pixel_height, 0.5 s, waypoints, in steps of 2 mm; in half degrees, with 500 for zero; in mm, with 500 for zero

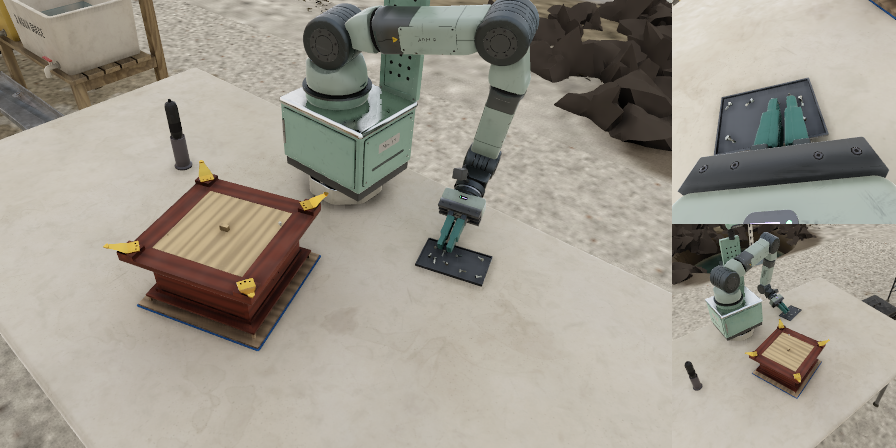R 244 794 879, -43 47 -77, -87 0 49, 10. Camera 1583, 0 64 77, 100 0 0

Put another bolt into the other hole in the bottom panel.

R444245391
